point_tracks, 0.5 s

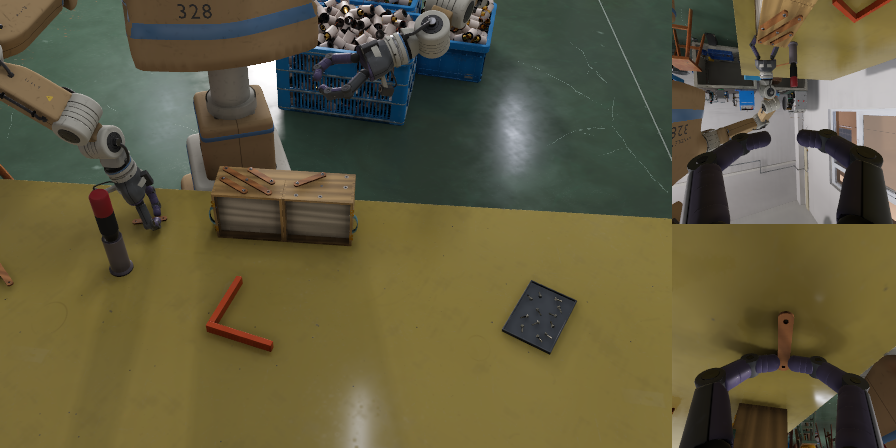R -388 -8 1460, 29 64 71, -18 -69 70, 7, tips 0 -12 129, 0 12 129. L -38 -259 1239, -92 39 3, 27 68 -68, 26, tips 0 22 130, 0 -21 131. Base. Camera 1781, 1 -71 -70
0: (130.6, 181.7, 1.375)
1: (158.4, 223.5, 1.450)
2: (158.6, 214.9, 1.469)
3: (0.000, -0.012, 0.129)
4: (0.000, 0.012, 0.129)
10: (374.2, 58.4, 1.236)
11: (317.9, 90.7, 1.223)
12: (311.8, 77.4, 1.255)
13: (0.000, 0.022, 0.130)
14: (0.000, -0.021, 0.131)
base: (0.000, 0.000, 0.000)

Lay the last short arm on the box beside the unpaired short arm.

0: (128.1, 172.4, 1.356)
1: (158.3, 213.3, 1.433)
2: (158.3, 207.1, 1.447)
3: (0.000, -0.007, 0.127)
4: (0.000, 0.005, 0.126)
10: (374.3, 61.4, 1.240)
11: (317.7, 92.2, 1.225)
12: (311.7, 78.9, 1.257)
13: (0.000, 0.021, 0.130)
